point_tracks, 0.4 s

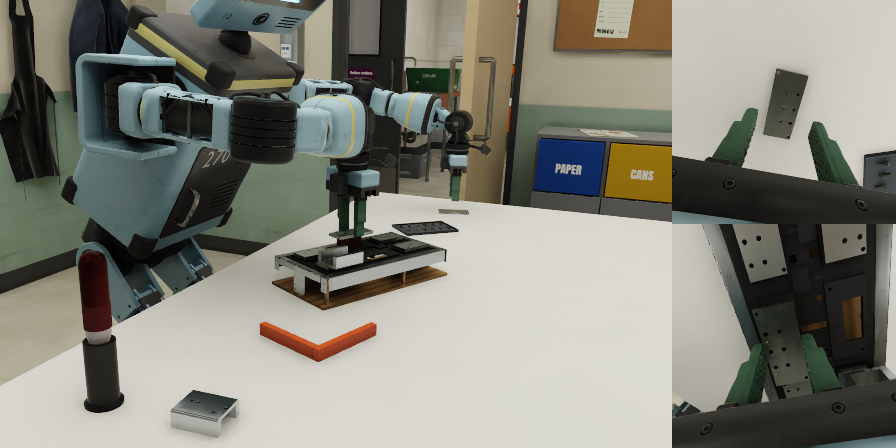R 31 8 1245, -1 97 24, 62 20 -76, 36. L 344 -85 1804, -2 97 26, -8 25 -96, 53. Base. Camera 422, 2 -97 -25
0: (351.5, 168.0, 1.216)
1: (341.5, 224.4, 1.267)
2: (359.3, 230.1, 1.224)
10: (456.1, 152.8, 1.773)
11: (454.6, 196.5, 1.769)
12: (451.9, 191.3, 1.839)
base: (0.000, 0.000, 0.000)

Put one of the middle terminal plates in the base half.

0: (351.5, 172.9, 1.218)
1: (347.1, 230.8, 1.255)
2: (353.4, 232.8, 1.240)
10: (456.0, 152.8, 1.773)
11: (454.5, 196.4, 1.769)
12: (451.9, 191.2, 1.839)
